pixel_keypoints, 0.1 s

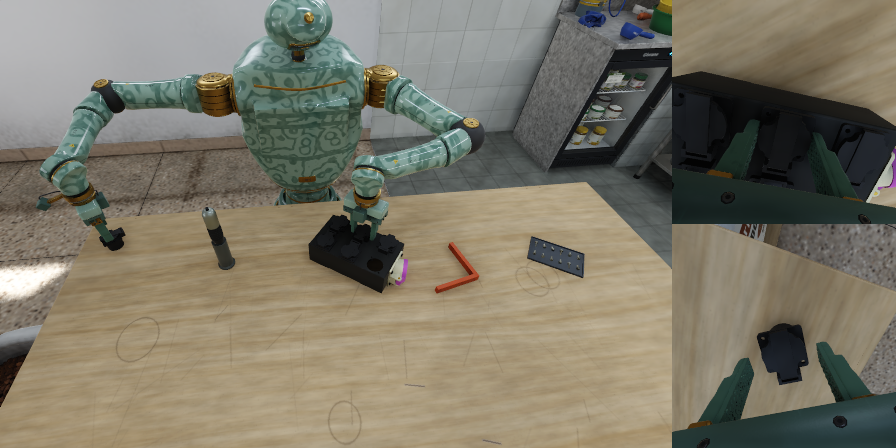R -667 16 988, -1 69 72, -62 -57 54, 65. L 78 21 972, 0 69 72, 86 36 -35, 49. Base. Camera 797, 1 -69 -72

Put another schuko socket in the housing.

R248461500 L529465503536517505518506501 B500500500
